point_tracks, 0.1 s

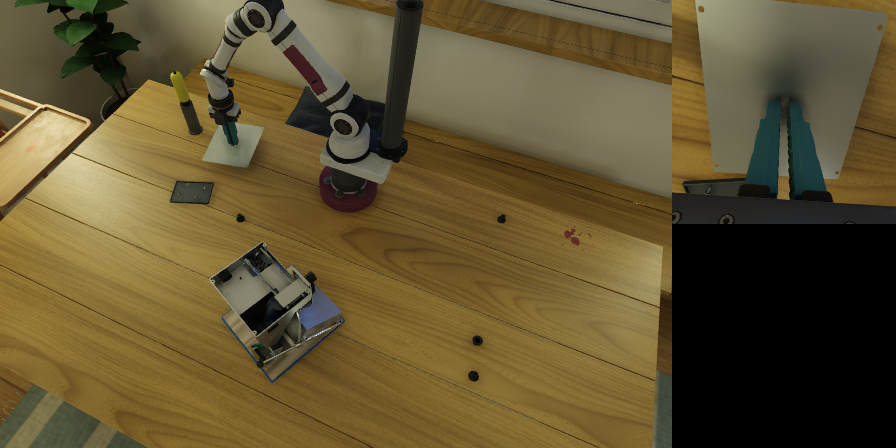R -315 -257 1376, 1 56 83, 98 17 -13, 6. Camera 1054, -1 -56 -83
0: (223.4, 108.9, 1.276)
1: (227.9, 138.3, 1.377)
2: (236.0, 139.6, 1.374)

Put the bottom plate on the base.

0: (214.3, 106.6, 1.238)
1: (220.5, 137.6, 1.338)
2: (227.0, 138.3, 1.336)
